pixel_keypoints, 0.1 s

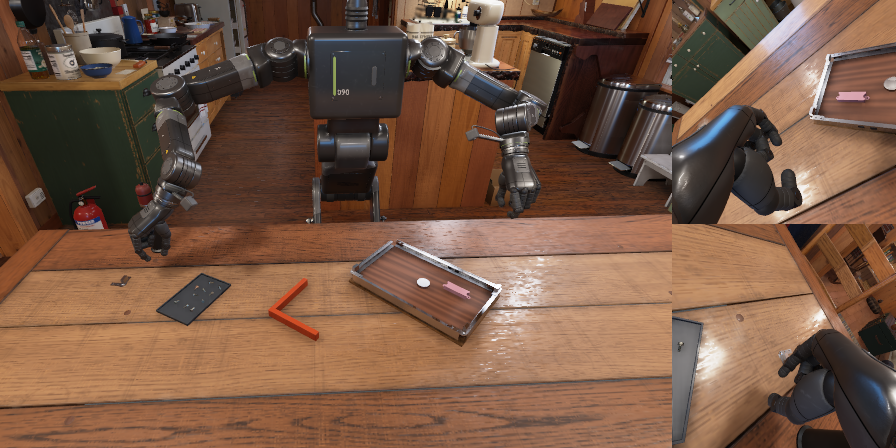R -446 74 966, -5 81 59, -83 30 -48, 12, tips 15 28 125, 15 66 126, 6 43 74, -10 40 66, -21 39 60. L 414 -27 957, 0 84 54, -5 -54 84, 19, tips 17 -23 106, 17 -71 107, 6 -44 74, -10 -40 66, -21 -39 60. Base. Camera 658, 0 -84 -54

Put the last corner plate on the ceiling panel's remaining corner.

R298487500316545495306548502t500500500i500500500m500500500r500500499l500500500 L680415500t500500499i500500500m500500500r500500500l500500500 B500500500
